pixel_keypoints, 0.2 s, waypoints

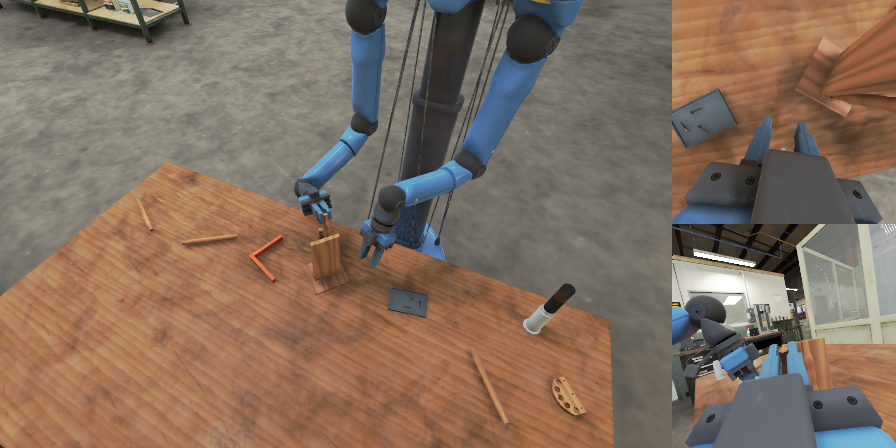R -33 -27 1040, 35 43 -83, -92 30 -23, 13. L 100 109 1068, -23 80 56, -65 -55 52, 34. Base. Camera 1724, -1 -65 -76

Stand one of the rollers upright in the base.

R476465500491486499485489502 L543505500524542502538560498 B500500500
